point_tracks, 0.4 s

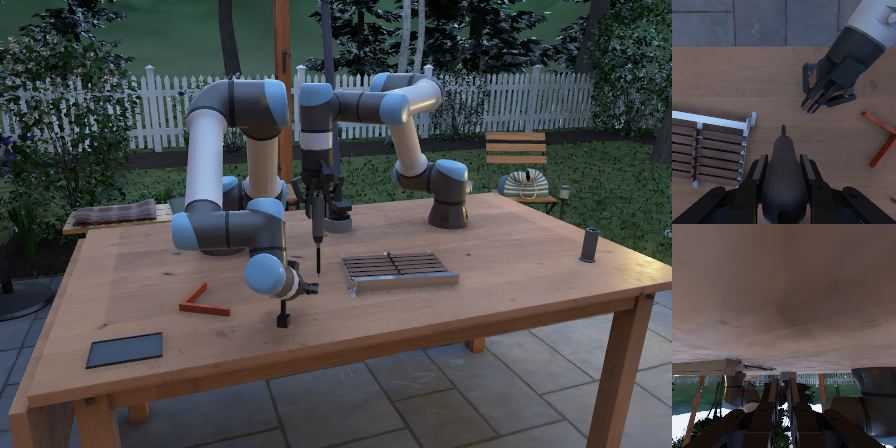R -91 159 1234, 17 22 96, -98 -7 19, 11. L -45 -38 1244, 1 96 29, -95 10 -30, 34. Camera 612, 1 -95 -32
0: (284.8, 282.7, 1.119)
1: (303.9, 288.7, 1.231)
2: (291.7, 287.5, 1.237)
10: (316.0, 159.1, 1.210)
11: (306.4, 208.4, 1.236)
12: (327.4, 206.5, 1.252)

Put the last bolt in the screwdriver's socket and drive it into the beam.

0: (279.8, 259.1, 1.058)
1: (300.3, 267.4, 1.170)
2: (287.7, 266.3, 1.176)
10: (348.2, 155.6, 1.271)
11: (340.0, 202.3, 1.300)
12: (356.5, 201.1, 1.310)
